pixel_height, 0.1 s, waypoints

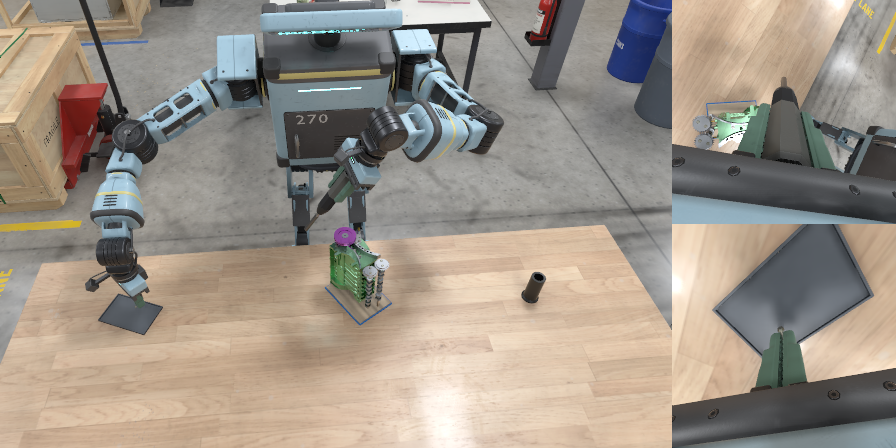R -552 1151 809, 1 100 -3, -72 3 69, 2. L -1 788 866, -50 86 4, -36 -25 90, 31. Base. Camera 1191, 0 72 69, 100 0 0

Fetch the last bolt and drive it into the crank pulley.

R156292071485470494498 L336190403500500500469 B500500500
